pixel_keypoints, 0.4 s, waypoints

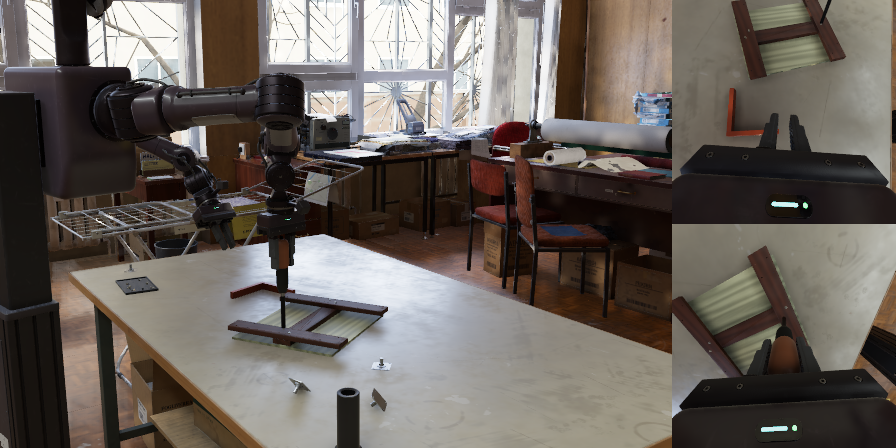R -126 90 1738, 1 98 21, -71 15 -69, 35. L -303 58 2074, 44 85 -28, -72 15 -68, 16. Base. Camera 651, 0 -98 -21

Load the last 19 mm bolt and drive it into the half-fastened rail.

R444485500448558494442561507 L375475500386531500397528500 B500500500
